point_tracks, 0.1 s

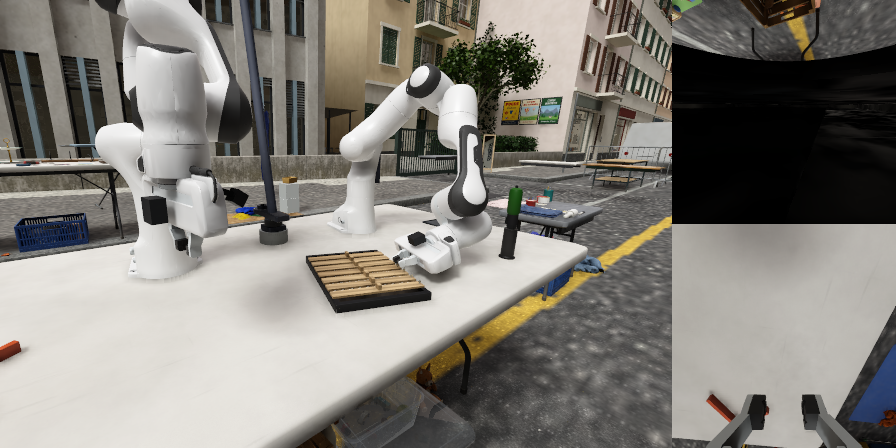R -234 34 512, -2 97 25, 74 18 -64, 30. L 174 100 885, -91 36 -19, 30 25 -92, 14. Camera 355, 2 -97 -25
0: (178.7, 167.5, 0.482)
1: (179.4, 241.1, 0.528)
2: (193.6, 248.0, 0.496)
10: (436.2, 243.1, 0.909)
11: (401.8, 261.9, 0.870)
12: (395.8, 257.4, 0.901)

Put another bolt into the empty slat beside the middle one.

10: (436.7, 236.0, 0.907)
11: (402.2, 254.6, 0.868)
12: (396.2, 250.4, 0.900)
